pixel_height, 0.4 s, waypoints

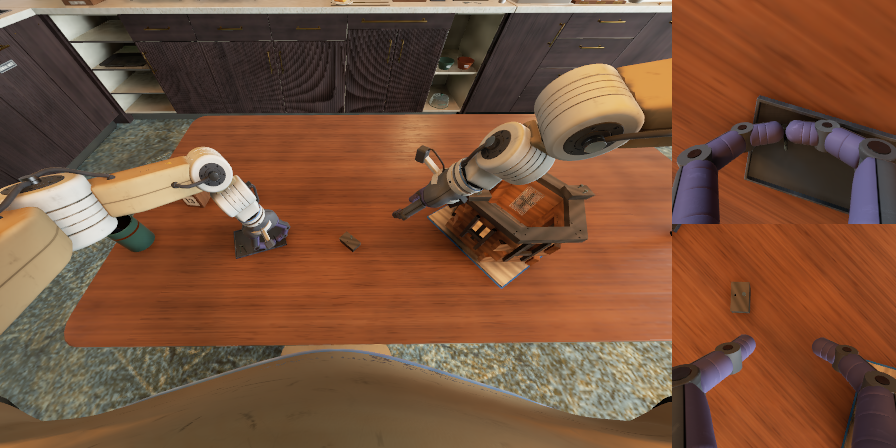R 163 404 331, -33 88 34, 71 -1 71, 48, tips 0 -32 146, 0 32 146. L -176 581 339, 16 98 11, -81 19 -55, 1, tips 0 10 130, 0 -8 131. Base. Head 0 55. Camera 587, 0 82 57, 100 0 0

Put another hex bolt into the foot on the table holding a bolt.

R405205182500500500501t500500501i500500499 L274241005500500500499t500496498i500506496 B500500500 E500500
